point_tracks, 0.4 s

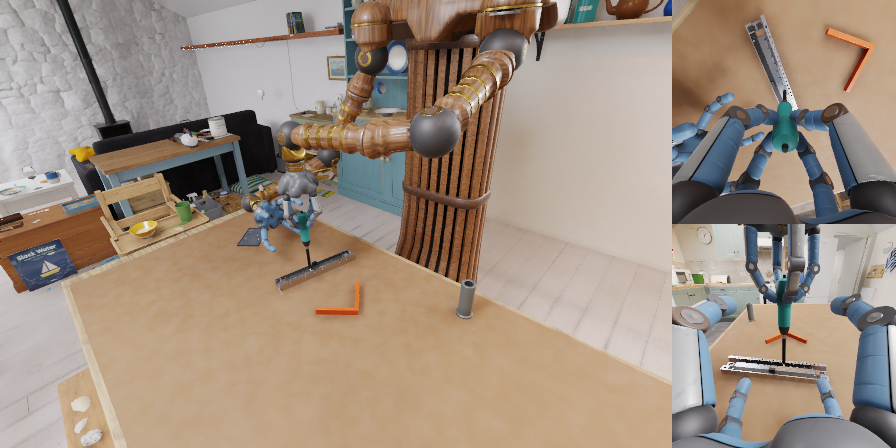R -183 5 1201, 63 34 -70, -49 87 -3, 172, tips 0 -95 179, 95 0 179, 0 96 179, -97 0 179. L -108 -11 1080, 7 86 50, 82 23 -52, 29, tips 0 25 178, 23 0 178, -1 -24 178, -26 1 178. Base. Camera 737, -7 -87 -49
0: (268.8, 214.1, 1.285)
1: (298.0, 201.8, 1.204)
2: (272.0, 247.3, 1.199)
3: (0.000, -0.095, 0.179)
4: (0.095, 0.000, 0.179)
5: (0.000, 0.096, 0.179)
6: (-0.097, 0.000, 0.179)
10: (297.6, 186.3, 1.021)
11: (308.1, 221.5, 1.067)
12: (296.6, 218.1, 1.093)
13: (0.000, 0.025, 0.178)
14: (0.023, 0.000, 0.178)
15: (-0.001, -0.024, 0.178)
16: (-0.026, 0.001, 0.178)
base: (0.000, 0.000, 0.000)

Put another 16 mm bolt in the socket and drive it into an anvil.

0: (271.2, 215.9, 1.271)
1: (299.0, 206.6, 1.189)
2: (276.3, 246.4, 1.185)
3: (0.000, -0.085, 0.179)
4: (0.078, 0.000, 0.179)
5: (0.000, 0.078, 0.179)
6: (-0.079, 0.000, 0.179)
10: (297.5, 186.1, 1.020)
11: (306.3, 220.7, 1.071)
12: (298.3, 218.4, 1.089)
13: (-0.004, -0.007, 0.156)
14: (-0.014, 0.003, 0.153)
15: (0.001, 0.019, 0.146)
16: (0.015, 0.002, 0.149)
